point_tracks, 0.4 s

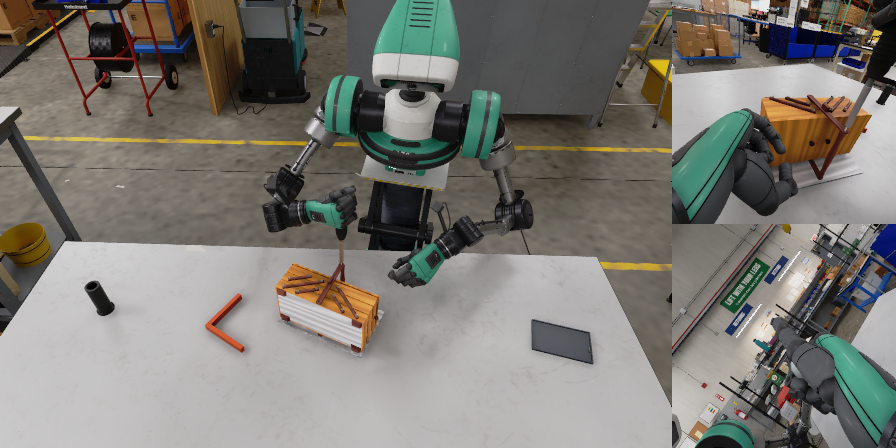R 58 -82 1063, 82 -53 24, 51 48 -71, 0, tips 68 94 80, 22 33 67, 5 30 59, -11 27 54, -27 33 66. L 145 124 1181, -71 33 62, 42 -51 75, 4, tips 17 -33 106, 18 -61 108, 7 -44 74, -10 -40 66, -21 -39 59. Base. Camera 1053, -1 -73 -69
0: (317.8, 215.1, 1.035)
1: (357.3, 186.7, 1.070)
2: (362.0, 190.3, 1.056)
3: (0.068, 0.094, 0.080)
4: (0.022, 0.033, 0.067)
5: (0.005, 0.030, 0.059)
6: (-0.011, 0.027, 0.054)
7: (-0.027, 0.033, 0.066)
10: (428.5, 257.4, 1.106)
11: (391.7, 267.7, 1.190)
12: (388.7, 273.0, 1.172)
13: (0.017, -0.033, 0.106)
14: (0.018, -0.061, 0.108)
15: (0.007, -0.044, 0.074)
16: (-0.010, -0.040, 0.066)
17: (-0.021, -0.039, 0.059)
base: (0.000, 0.000, 0.000)

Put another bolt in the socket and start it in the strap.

0: (319.3, 215.6, 1.035)
1: (358.9, 187.4, 1.071)
2: (363.6, 191.0, 1.056)
3: (0.064, 0.096, 0.080)
4: (0.022, 0.034, 0.062)
5: (0.006, 0.033, 0.057)
6: (-0.011, 0.029, 0.050)
7: (-0.027, 0.035, 0.061)
10: (428.5, 257.3, 1.106)
11: (391.8, 267.6, 1.190)
12: (388.8, 272.9, 1.172)
15: (0.006, -0.044, 0.074)
16: (-0.010, -0.040, 0.065)
